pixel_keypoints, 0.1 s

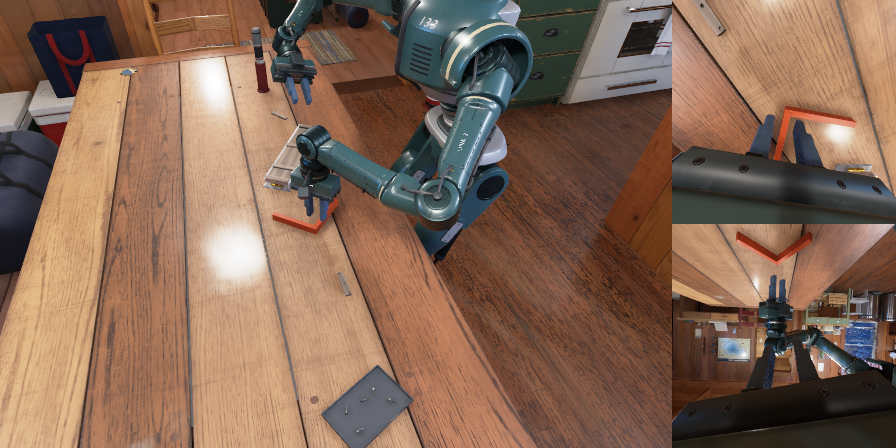R -89 -322 1142, 25 88 -40, 90 -6 43, 26. L -48 -27 1106, 0 72 70, -89 -33 33, 27. Base. Camera 822, 0 -72 -69

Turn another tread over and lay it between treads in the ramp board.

R455262500456311498473313498 L486444466478500465497504472 B500500500
